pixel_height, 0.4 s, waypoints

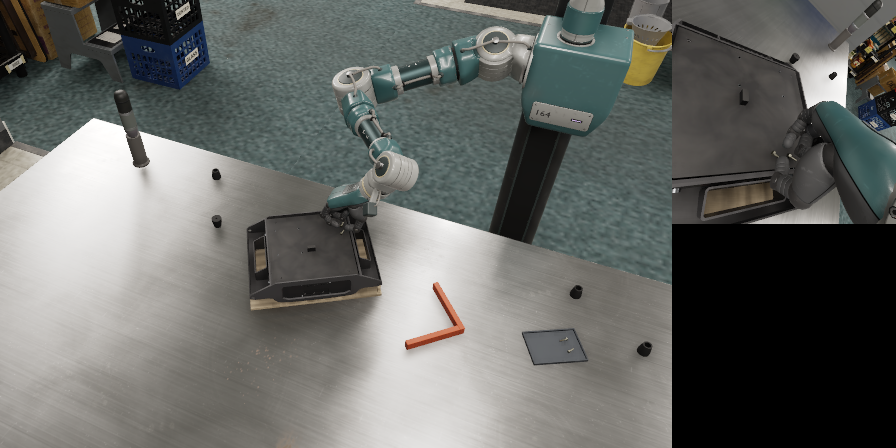R 20 927 903, -1 100 0, -93 -1 36, 4, tips 18 33 106, 18 61 108, 7 43 74, -10 40 66, -21 39 59. Base. Camera 1010, 0 71 70, 100 -1 0

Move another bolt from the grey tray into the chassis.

R357223122500479500501i500499500m500500500r500500499l500500500 B500500500
